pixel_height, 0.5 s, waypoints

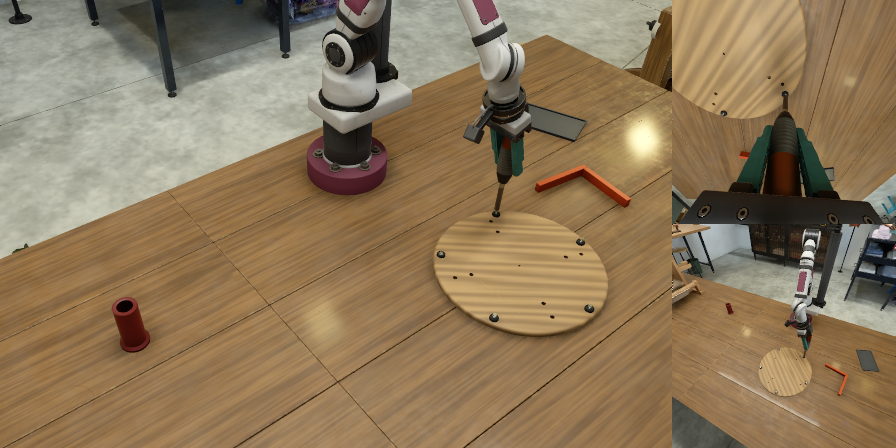R 322 733 988, 25 95 19, -60 0 80, 32. Camera 867, 0 67 75, 100 -1 0

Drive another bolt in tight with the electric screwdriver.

R507164131500500500468
